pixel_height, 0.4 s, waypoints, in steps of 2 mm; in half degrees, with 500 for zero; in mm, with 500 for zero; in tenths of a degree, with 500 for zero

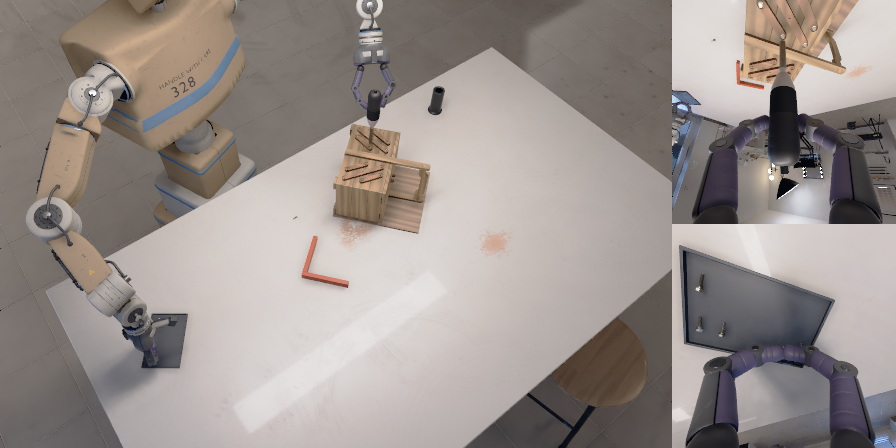R -454 1358 499, 2 100 -7, 26 -7 -96, 0, tips 0 -7 129, 0 5 130. L 104 1035 1054, 8 77 -63, 99 2 14, 28, tips 0 22 145, 0 -22 146. Base. Camera 2135, 0 84 55, 100 0 0

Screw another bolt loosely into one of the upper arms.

R154345399501494498500t500502498i500496498 L373100554500500500485t500473488i500541477 B500500500
